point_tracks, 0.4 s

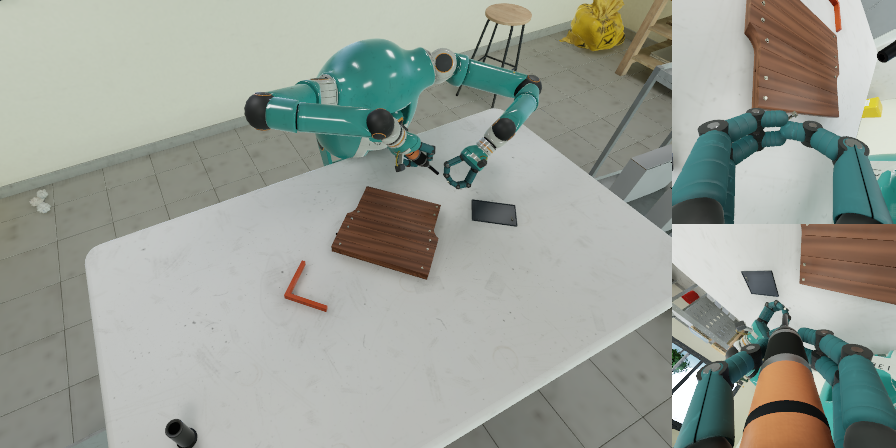R 248 -189 1186, 60 24 76, -80 7 60, 25, tips 0 -22 145, 12 22 146, -12 19 146. L 372 -135 1357, -66 69 30, -75 -62 -23, 0, tips 0 5 128, 12 -4 130, -12 -5 130. Base. Camera 1065, -1 -64 -77
0: (400.9, 141.3, 1.094)
1: (428.0, 156.4, 1.172)
2: (413.6, 159.0, 1.199)
3: (0.000, -0.022, 0.145)
4: (0.012, 0.022, 0.146)
5: (-0.012, 0.019, 0.146)
10: (474.9, 155.5, 1.321)
11: (445.2, 180.4, 1.355)
12: (449.4, 184.2, 1.359)
13: (0.000, 0.005, 0.128)
14: (0.012, -0.004, 0.130)
15: (-0.012, -0.005, 0.130)
base: (0.000, 0.000, 0.000)

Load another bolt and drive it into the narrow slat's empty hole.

0: (408.1, 145.9, 1.118)
1: (431.4, 161.0, 1.201)
2: (422.0, 162.4, 1.219)
3: (0.000, -0.006, 0.139)
4: (0.012, 0.007, 0.141)
5: (-0.012, 0.011, 0.143)
10: (474.8, 155.5, 1.321)
11: (445.2, 180.3, 1.355)
12: (449.4, 184.2, 1.359)
13: (0.000, 0.004, 0.127)
14: (0.012, -0.003, 0.129)
15: (-0.012, -0.003, 0.129)
